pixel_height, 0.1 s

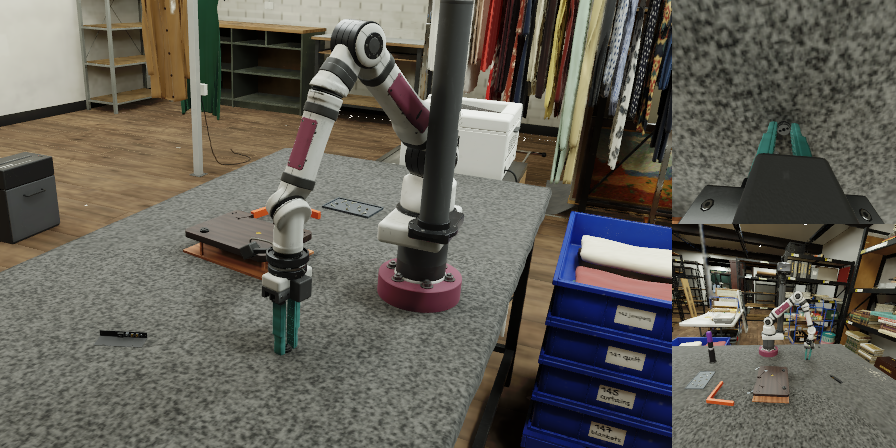R -60 575 929, 0 100 0, -63 0 -78, 20. Camera 587, 2 36 93, 100 -4 0

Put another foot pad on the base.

R284338022500501500481
